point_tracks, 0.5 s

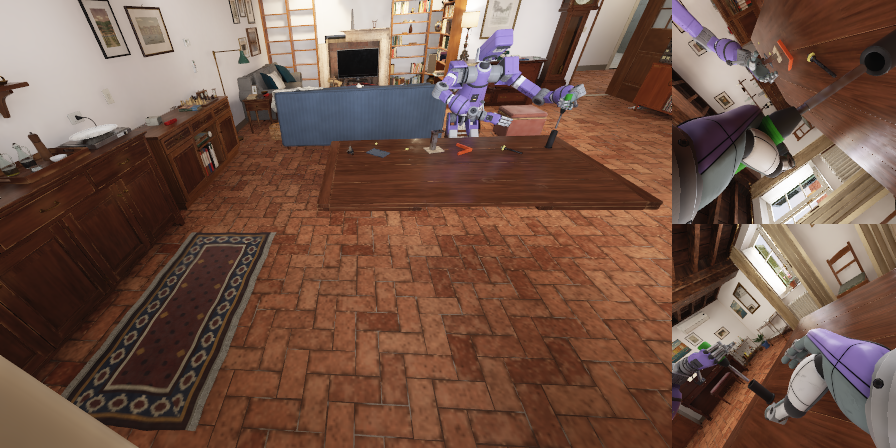R 1159 -714 1905, 97 6 25, 17 57 -80, 69, tips 15 5 124, 21 89 125, 4 89 125, -13 90 122. L 1457 -725 1754, -22 70 -68, 95 -1 -32, 0, tips 18 -39 124, 18 -46 124, 6 -40 74, -10 -39 71. Base. Camera 1571, -5 -80 -59
0: (490.7, 115.4, 1.875)
1: (501.1, 116.3, 1.941)
2: (509.8, 119.8, 1.869)
3: (0.015, 0.005, 0.124)
4: (0.021, 0.089, 0.125)
5: (0.004, 0.089, 0.125)
6: (-0.013, 0.090, 0.122)
10: (561.3, 99.6, 1.835)
11: (569.6, 107.1, 1.751)
12: (565.7, 107.5, 1.757)
13: (0.018, -0.039, 0.124)
14: (0.018, -0.046, 0.124)
15: (0.006, -0.040, 0.074)
16: (-0.010, -0.039, 0.071)
base: (0.000, 0.000, 0.000)

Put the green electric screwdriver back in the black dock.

0: (490.7, 115.3, 1.875)
1: (501.1, 116.3, 1.941)
2: (509.8, 119.8, 1.869)
4: (0.021, 0.088, 0.125)
5: (0.004, 0.088, 0.125)
10: (557.3, 109.6, 1.872)
11: (565.2, 117.5, 1.788)
12: (561.4, 118.0, 1.794)
13: (0.022, -0.067, 0.111)
14: (0.023, -0.021, 0.110)
15: (0.006, -0.041, 0.070)
16: (-0.010, -0.040, 0.066)
